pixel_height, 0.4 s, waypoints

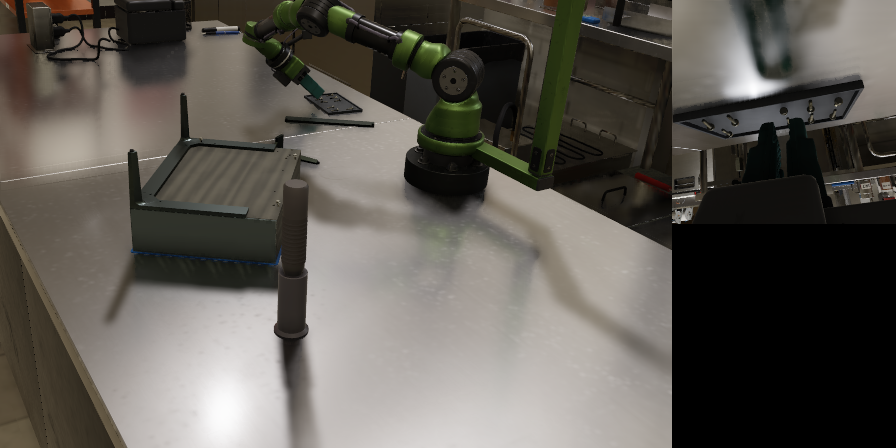R -19 567 1892, 67 68 31, -42 0 91, 10. Camera 604, 2 44 90, 100 -5 0

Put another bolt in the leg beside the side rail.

R321095022500500500500
